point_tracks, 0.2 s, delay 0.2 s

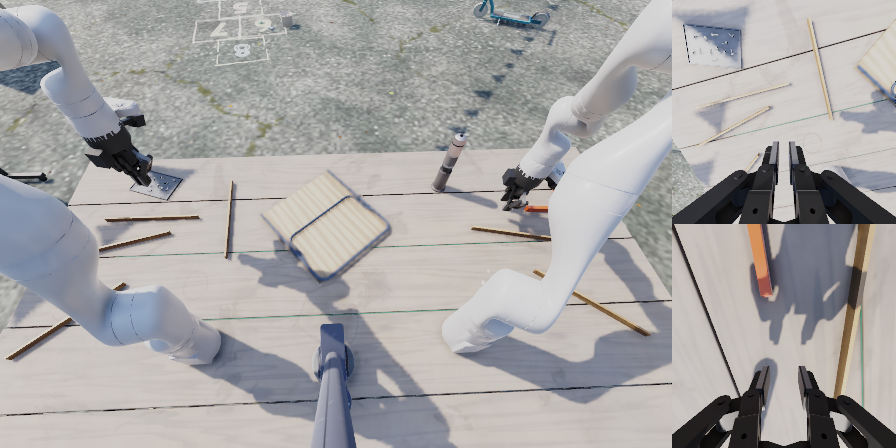R 530 -72 925, 0 53 85, -16 83 -53, 32. L -464 -112 709, 0 55 83, 98 17 -11, 11. Camera 811, 0 -52 -85
0: (528.0, 173.5, 0.824)
1: (505.7, 193.0, 0.939)
2: (508.0, 206.4, 0.912)
10: (106.5, 135.2, 0.609)
11: (144.5, 176.6, 0.708)
12: (132.8, 174.6, 0.711)

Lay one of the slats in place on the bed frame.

0: (527.6, 174.5, 0.827)
1: (505.3, 193.6, 0.942)
2: (507.5, 206.9, 0.916)
10: (98.0, 139.6, 0.641)
11: (137.1, 176.3, 0.743)
12: (123.9, 179.0, 0.739)
